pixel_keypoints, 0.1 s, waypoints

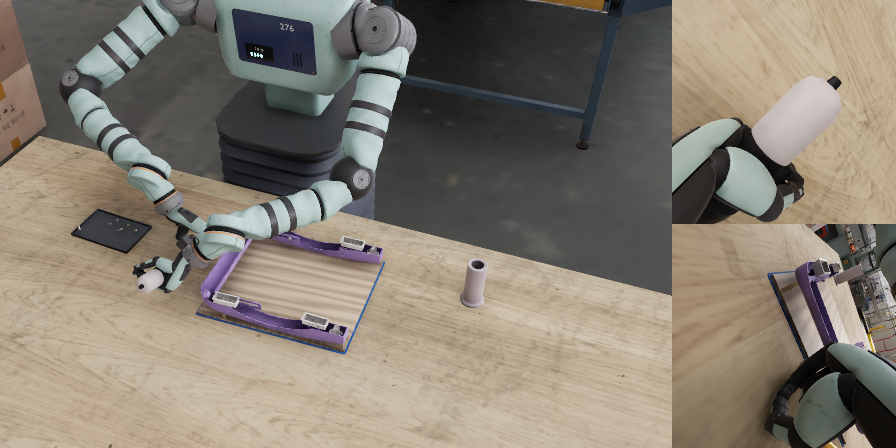R -304 69 1676, -8 92 39, 97 16 -17, 0, tips 15 34 90, 16 44 91, 5 38 53. L -389 96 1535, -97 -10 20, 5 -96 -27, 0, tips 13 -31 102, 17 -37 103, 4 -36 101. Base. Camera 1132, 1 -77 -64

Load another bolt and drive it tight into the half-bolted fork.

R360469500354545500363547500t501510494i503489491m500500500 L362579506305561506305575506t507482493i497521486m500500500 B501500500
